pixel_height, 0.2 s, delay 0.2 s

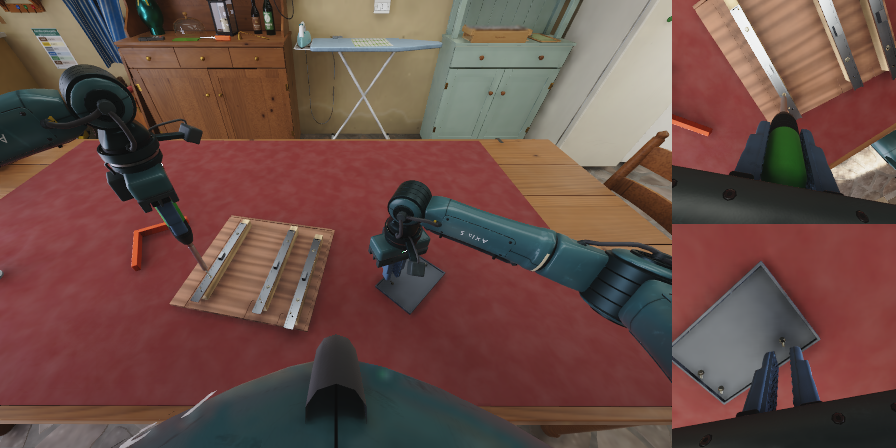R 127 497 342, 1 100 1, -94 1 -33, 14. L -283 321 328, 0 100 1, 60 1 -80, 30. Base. Head 0 45. Camera 528, 0 71 71, 100 0 0

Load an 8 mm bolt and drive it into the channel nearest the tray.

R391271032 L176222204500500500470 B500500500 E501500
